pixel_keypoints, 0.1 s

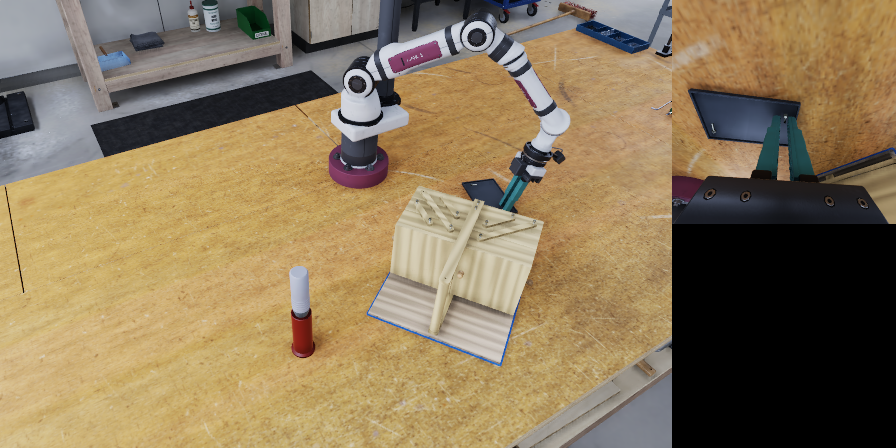R 445 -51 1346, -27 76 59, 25 65 -72, 10. Camera 880, 1 -74 -67

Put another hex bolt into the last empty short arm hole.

R689412503664463503670474503
